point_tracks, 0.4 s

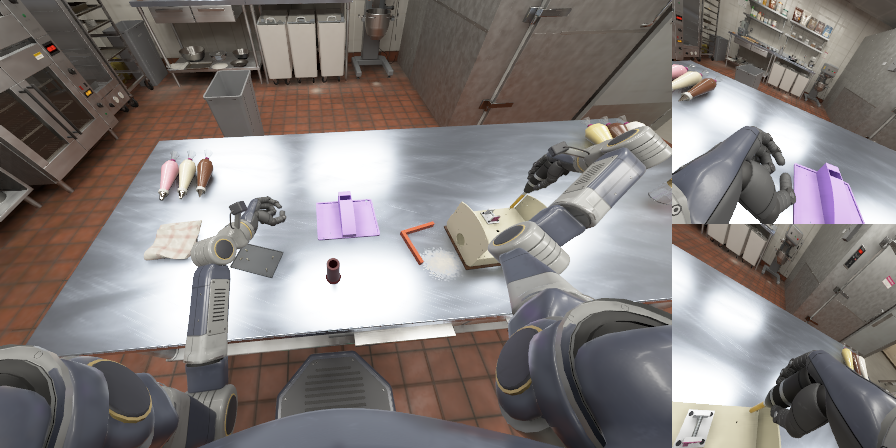R 602 -127 673, 1 54 84, 26 -81 52, 27, tips 15 27 124, 24 68 125, 7 69 125, -10 43 56, -22 42 51. L -154 -41 664, 75 -5 66, 50 70 -52, 3, tips 17 -34 106, 18 -60 108, 6 -43 74, -10 -40 66, -22 -39 59. Base. Camera 674, 0 -59 -80
0: (570.0, 147.9, 0.573)
1: (537.0, 186.5, 0.661)
2: (533.7, 175.4, 0.685)
3: (0.015, 0.027, 0.124)
4: (0.024, 0.068, 0.125)
5: (0.007, 0.069, 0.125)
6: (-0.010, 0.043, 0.056)
7: (-0.022, 0.042, 0.051)
10: (241.4, 209.8, 0.586)
11: (284.5, 212.0, 0.658)
12: (281.5, 206.7, 0.670)
13: (0.017, -0.034, 0.106)
14: (0.018, -0.060, 0.108)
15: (0.006, -0.043, 0.074)
16: (-0.010, -0.040, 0.066)
17: (-0.022, -0.039, 0.059)
base: (0.000, 0.000, 0.000)

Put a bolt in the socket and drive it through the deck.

0: (570.6, 146.5, 0.571)
1: (536.9, 183.6, 0.663)
2: (534.6, 176.0, 0.680)
3: (0.019, 0.057, 0.112)
4: (0.021, 0.053, 0.121)
5: (0.006, 0.055, 0.120)
6: (-0.011, 0.043, 0.056)
7: (-0.021, 0.042, 0.051)
10: (241.4, 209.8, 0.586)
11: (284.5, 211.9, 0.658)
12: (281.5, 206.7, 0.670)
14: (0.018, -0.061, 0.107)
15: (0.007, -0.043, 0.075)
